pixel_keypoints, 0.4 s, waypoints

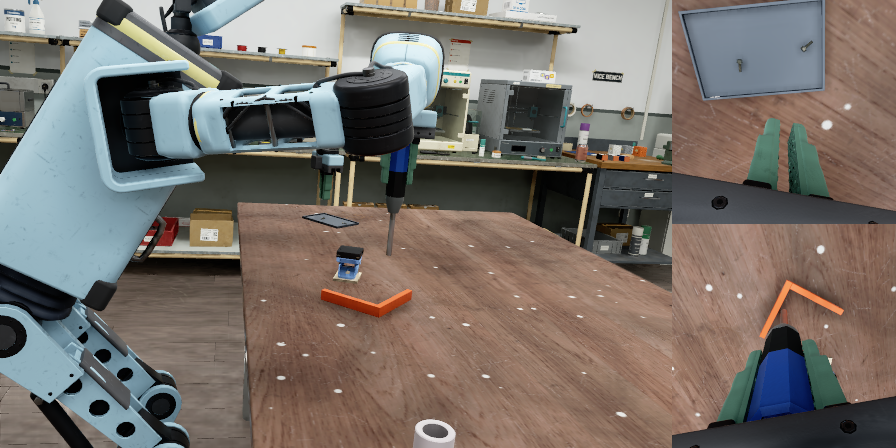R 109 -85 1093, -8 97 23, -99 -5 -12, 33. L -33 -85 1757, -8 97 23, 47 24 -85, 10. Base. Camera 422, 7 -97 -23

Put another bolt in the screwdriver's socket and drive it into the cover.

R551319577549413578541412574 L488410535488471534481467536
